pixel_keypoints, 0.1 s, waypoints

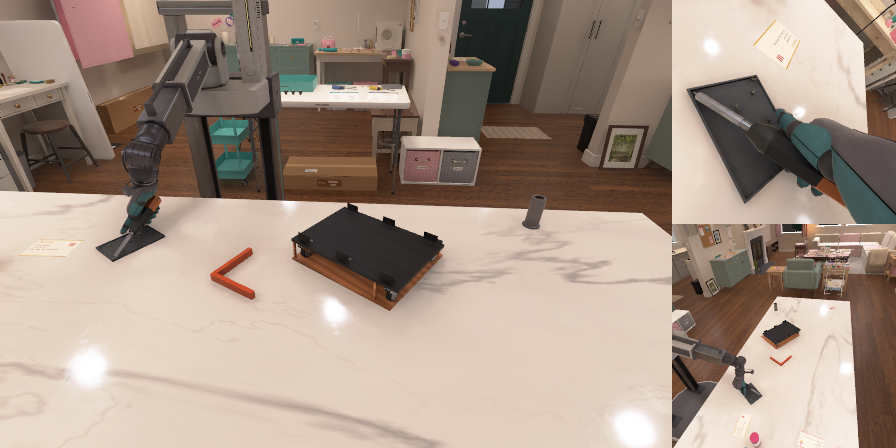R -530 15 1076, 36 82 45, -89 16 42, 0, tips 65 96 79, 21 40 86, 5 32 79, -11 31 74, -28 37 71. Base. Camera 573, -1 -86 -52

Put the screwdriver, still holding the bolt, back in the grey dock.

R296440505323491505319494505t499499502i500499494m500500493r500500495l500500499 B500500500
